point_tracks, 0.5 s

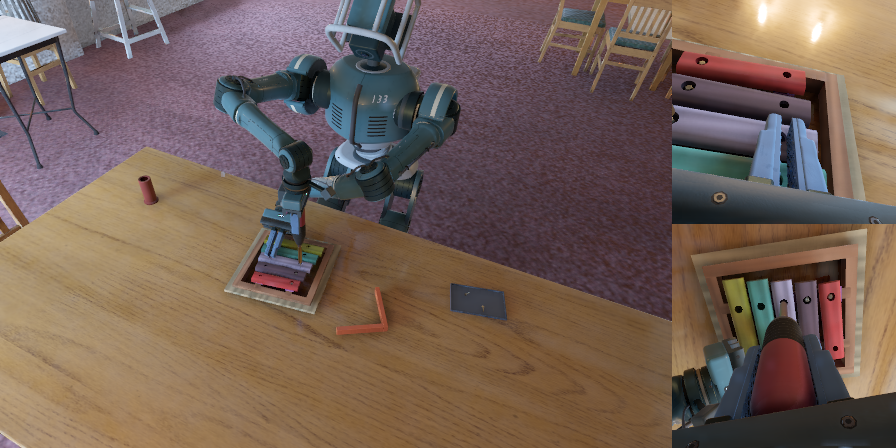R -99 -1 1131, -4 73 68, -18 66 -73, 35. L -186 82 1247, -28 91 -31, -95 -22 20, 8. Base. Camera 1718, 3 -74 -67
0: (296.0, 186.3, 1.050)
1: (299.7, 215.8, 1.151)
2: (294.5, 229.8, 1.111)
10: (283.3, 213.6, 1.284)
11: (265.7, 250.3, 1.250)
12: (274.5, 252.5, 1.244)
base: (0.000, 0.000, 0.000)

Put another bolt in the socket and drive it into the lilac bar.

0: (296.2, 187.5, 1.051)
1: (298.3, 221.1, 1.140)
2: (296.4, 226.2, 1.126)
10: (283.4, 214.0, 1.284)
11: (265.7, 250.7, 1.251)
12: (274.9, 253.0, 1.245)
